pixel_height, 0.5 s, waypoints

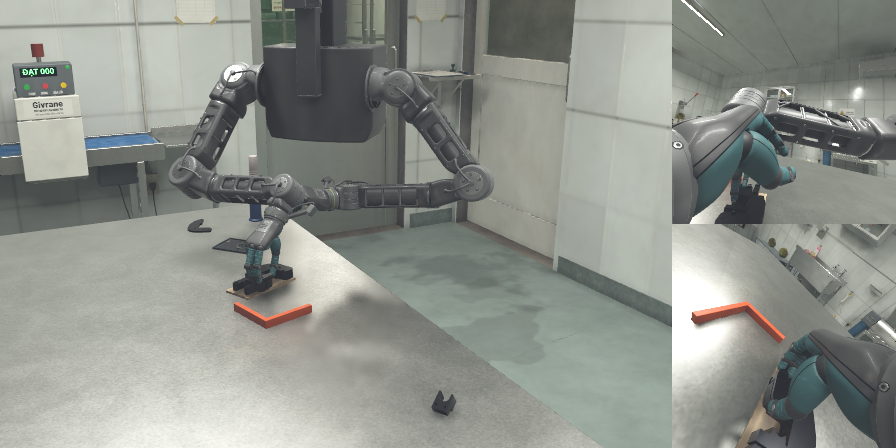R -187 655 1664, -5 100 -6, -57 -7 -82, 43, tips 15 17 124, 24 77 126, 6 73 126, -10 43 56. L -165 537 1852, -89 41 -16, 17 65 74, 9, tips 15 -30 124, 15 -64 125, 7 -43 74, -10 -41 66. Base. Camera 700, 0 30 95, 100 1 0

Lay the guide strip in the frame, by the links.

R263274044500500500514t500495500i500506500m500511500r500497507 L277207162500500500501t500500500i499500500m500500500r500500500 B500500500
